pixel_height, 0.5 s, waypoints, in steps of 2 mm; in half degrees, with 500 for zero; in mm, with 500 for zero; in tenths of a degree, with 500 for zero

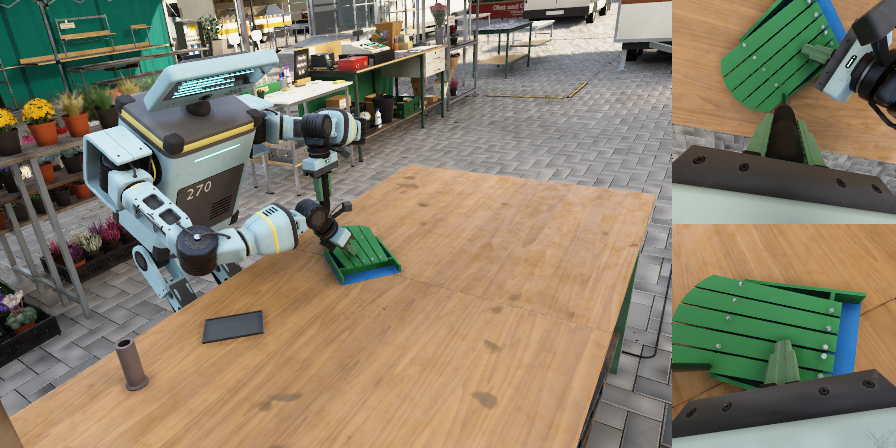R -14 678 1287, 48 79 39, 64 0 -77, 0. L -84 526 1376, 0 100 -1, -58 -1 -81, 31. Base. Camera 1484, -4 41 91, 100 9 0

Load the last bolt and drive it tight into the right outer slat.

R351251402500500500500 L323194479501500500469 B500500500
